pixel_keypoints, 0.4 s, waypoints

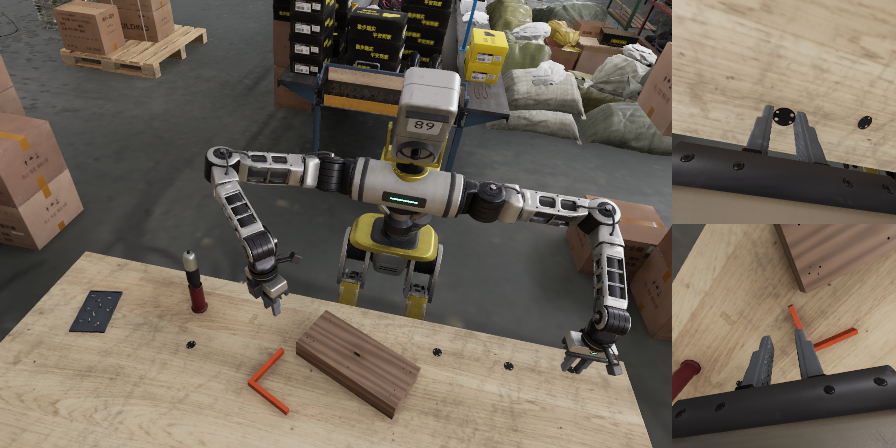R -164 213 1123, 5 78 63, 68 43 -59, 26. L 635 387 1180, -11 75 65, -98 -19 4, 26. Base. Camera 1077, 7 -76 -65

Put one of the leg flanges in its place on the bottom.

R434575498454619488459630483 L752642429709672435722681440 B500500500
